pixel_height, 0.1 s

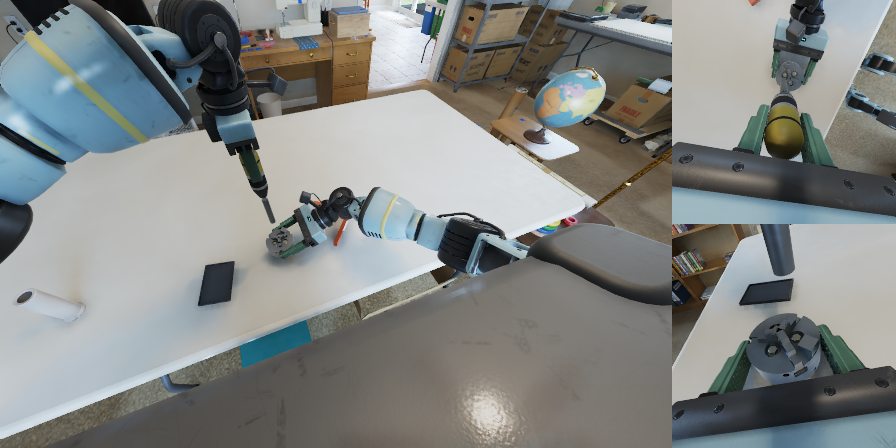R -155 534 338, -85 38 -36, -39 0 92, 75. L -162 287 352, 1 100 1, 38 0 -92, 35. Base. Head -20 53. Camera 578, 0 80 60, 100 0 0

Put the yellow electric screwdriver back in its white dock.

R281240047500500500524 L236157315500500500466 B500500500
